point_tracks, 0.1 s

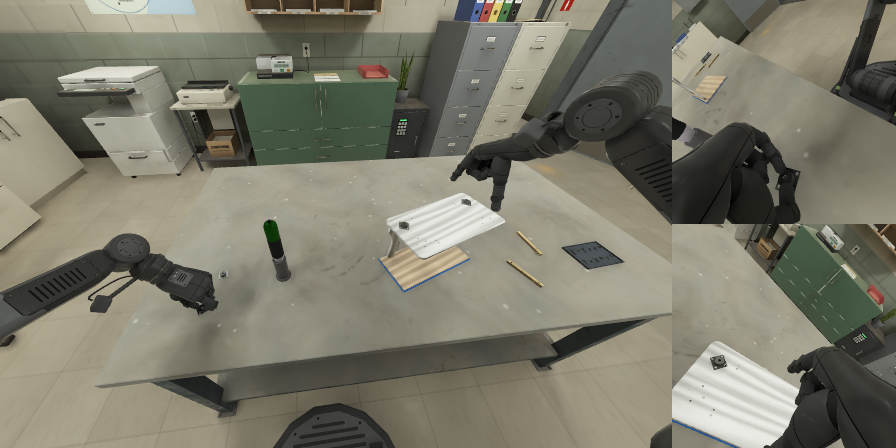R 302 -75 493, -1 72 69, -37 -64 67, 71, tips 15 -12 123, 15 105 124, 6 43 74, -10 40 66, -21 39 60. L -350 222 593, -1 73 69, -99 -8 7, 5, tips 18 -32 106, 18 -60 108, 7 -45 63, -10 -43 56, -22 -42 51. Base. Head -7 40. Camera 1374, 1 -73 -69
0: (500.9, 134.7, 0.410)
1: (489.8, 201.0, 0.462)
2: (457.2, 178.4, 0.523)
3: (0.015, -0.012, 0.123)
4: (0.015, 0.105, 0.124)
5: (0.006, 0.043, 0.074)
6: (-0.010, 0.040, 0.066)
7: (-0.021, 0.039, 0.060)
10: (182.0, 282.2, 0.511)
11: (198.4, 306.3, 0.594)
12: (207.4, 307.4, 0.592)
13: (0.018, -0.032, 0.106)
14: (0.018, -0.060, 0.108)
15: (0.007, -0.045, 0.063)
16: (-0.010, -0.043, 0.056)
17: (-0.022, -0.042, 0.051)
base: (0.000, 0.000, 0.000)
head: (-0.118, 0.705)

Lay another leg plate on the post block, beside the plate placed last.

0: (501.0, 134.9, 0.410)
1: (489.8, 201.2, 0.462)
2: (457.2, 178.5, 0.523)
4: (0.016, 0.106, 0.124)
5: (0.006, 0.044, 0.075)
10: (173.3, 271.7, 0.483)
11: (192.7, 298.8, 0.566)
12: (200.2, 299.6, 0.565)
13: (0.018, -0.036, 0.104)
14: (0.019, -0.055, 0.105)
17: (-0.021, -0.042, 0.051)
